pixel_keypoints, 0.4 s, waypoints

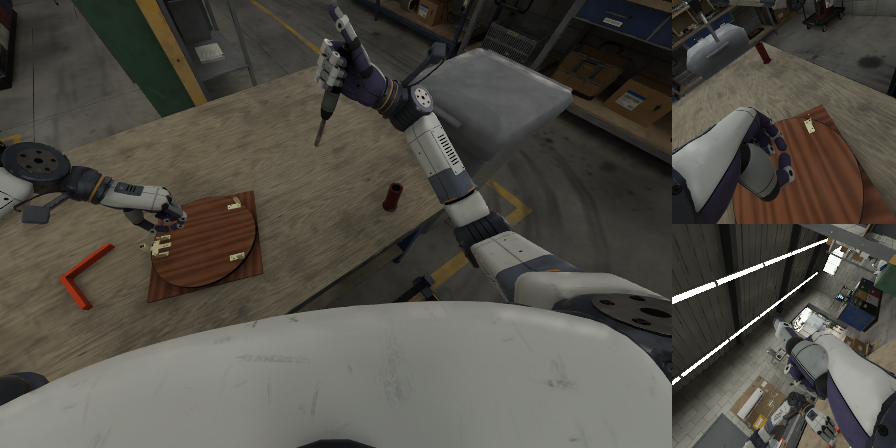R -27 -267 369, -69 36 -63, -57 -81 16, 0, tips 66 95 79, 22 40 72, 5 35 66, -11 33 65, -29 43 73. L -388 15 536, 9 67 74, -94 30 -15, 0, tips 18 -37 106, 19 -56 108, 6 -44 74, -10 -40 66, -21 -40 60. Base. Camera 612, 0 -50 -87

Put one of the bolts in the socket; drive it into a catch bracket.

R527263496485261497478248497t498501500i500500495m500502494r500502496l500500498 L299450501333510500342506500t500500500i499500500m500500500l500500500 B444611581
